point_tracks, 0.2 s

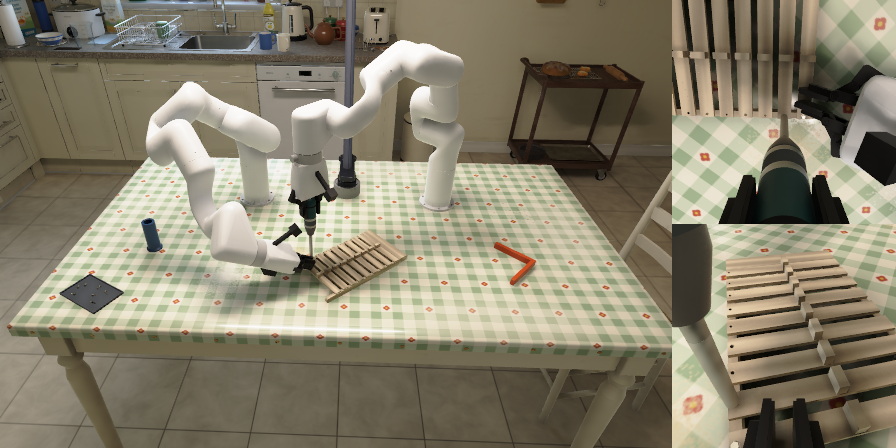R -89 110 1333, 78 20 60, 44 51 -74, 11. L -73 -46 1284, 0 83 56, -76 36 -53, 34. Camera 891, 1 -82 -57
0: (268.5, 254.2, 1.261)
1: (302.1, 257.9, 1.344)
2: (306.3, 264.0, 1.321)
10: (307.6, 167.9, 1.217)
11: (301.1, 209.8, 1.270)
12: (316.6, 203.2, 1.299)

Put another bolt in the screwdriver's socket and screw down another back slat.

0: (268.6, 254.7, 1.263)
1: (302.1, 258.4, 1.347)
2: (306.3, 264.6, 1.324)
10: (307.5, 169.2, 1.219)
11: (306.1, 208.8, 1.281)
12: (311.9, 206.3, 1.292)
